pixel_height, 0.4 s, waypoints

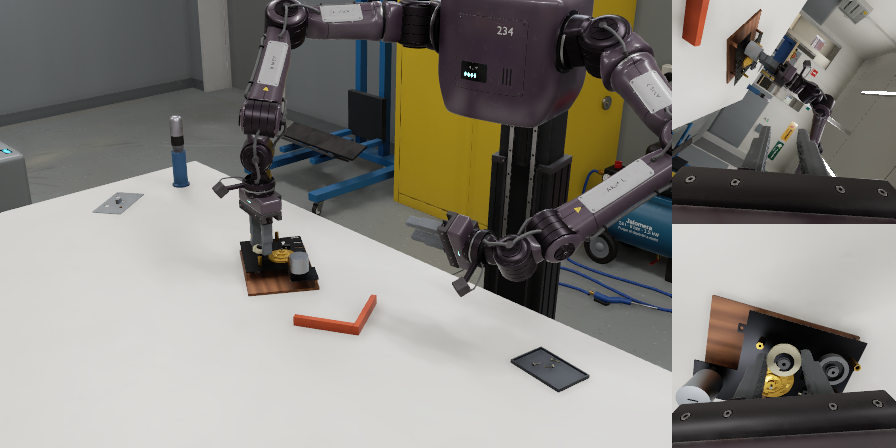R -167 780 1676, 0 100 -1, -52 1 85, 39. L 147 658 1481, -79 0 62, -31 -86 -40, 31. Base. Camera 842, 0 40 92, 100 1 0

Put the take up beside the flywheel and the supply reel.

R261245059500500500490 L415228184500500500500 B500500500
